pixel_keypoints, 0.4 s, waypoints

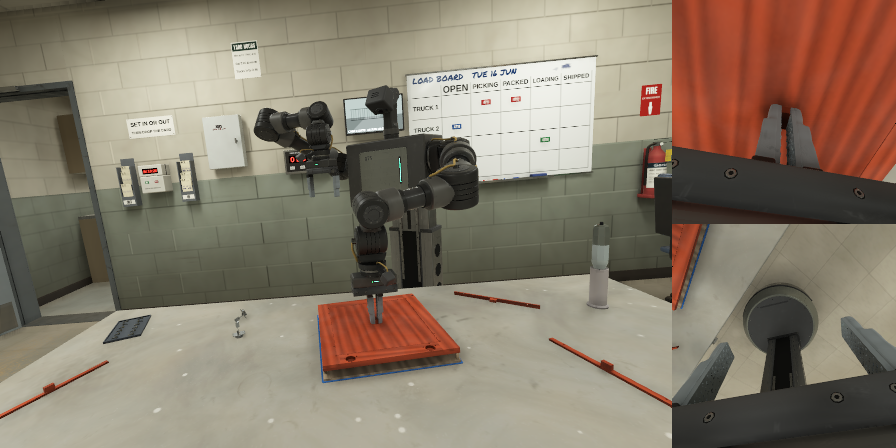R -44 -110 1141, 8 98 16, -76 -4 64, 110. L 103 242 811, 9 98 16, -99 10 -7, 7. Base. Camera 428, -9 -98 -16

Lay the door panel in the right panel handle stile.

R484403499 L536574496535641497543639496 B500500500
